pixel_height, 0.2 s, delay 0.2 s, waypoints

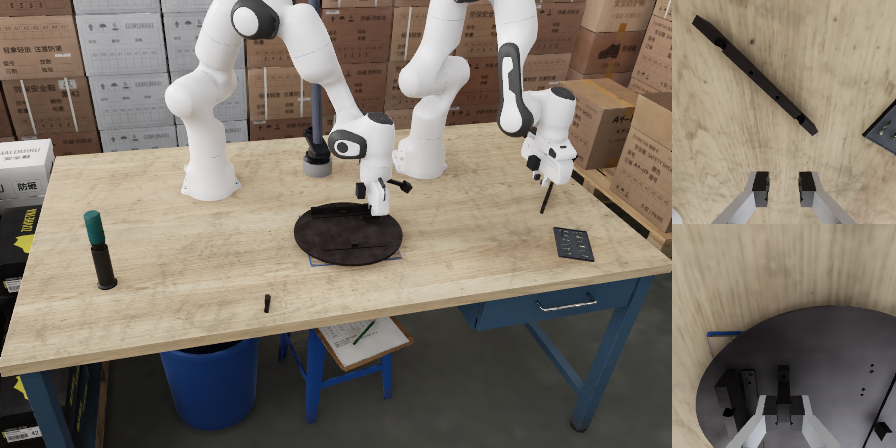R 143 901 1436, 1 100 -2, 18 -2 -98, 10. L 664 859 1573, 2 100 3, 32 2 -95, 24. Camera 961, 2 56 83, 100 -4 0

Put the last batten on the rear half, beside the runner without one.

R372208059501500501490 L550182065500500500500
